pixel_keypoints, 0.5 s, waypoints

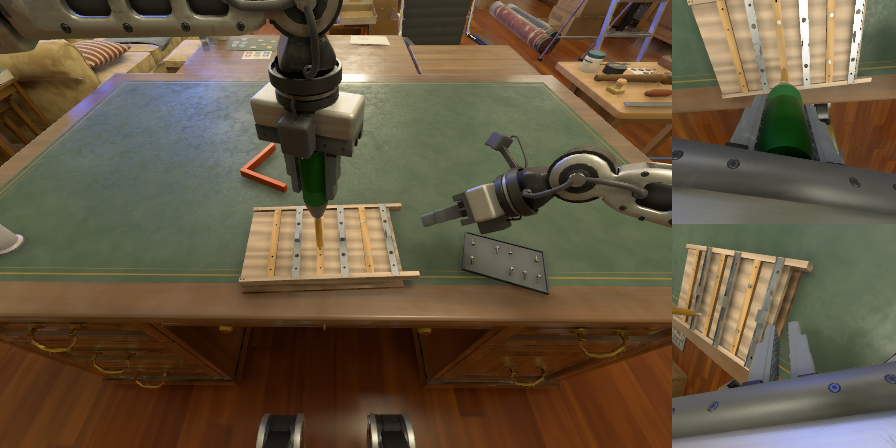R 171 -9 496, -61 25 75, 74 -16 65, 12. L -29 -52 378, 0 65 76, 95 23 -20, 38. Base. Head 0 50. Camera 460, 0 -64 -77

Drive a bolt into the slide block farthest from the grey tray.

R697446475632500519644502491 L471308496485443507471438487 E500500
